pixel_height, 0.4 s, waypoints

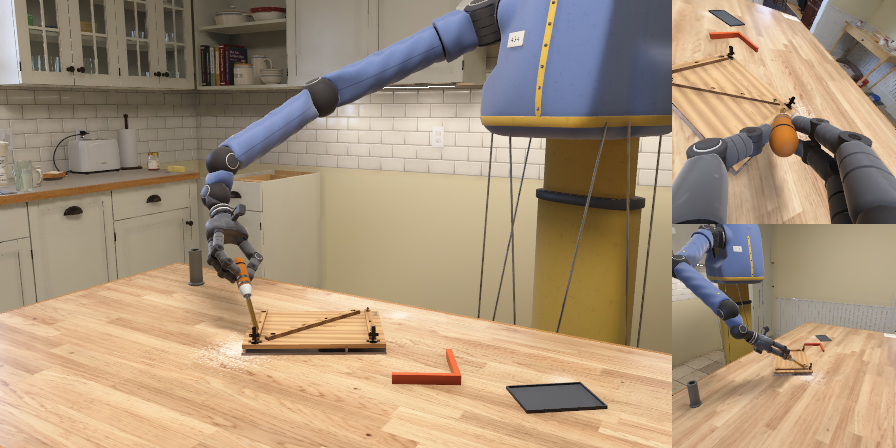R -230 383 1395, 33 59 -74, -78 -28 -57, 18, tips 0 -25 175, 15 18 177, -15 13 176. Base. Camera 523, 0 19 98, 100 0 0

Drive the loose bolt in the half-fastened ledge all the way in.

R239273137500500500485t500519492i500476489m500493497 B500500500
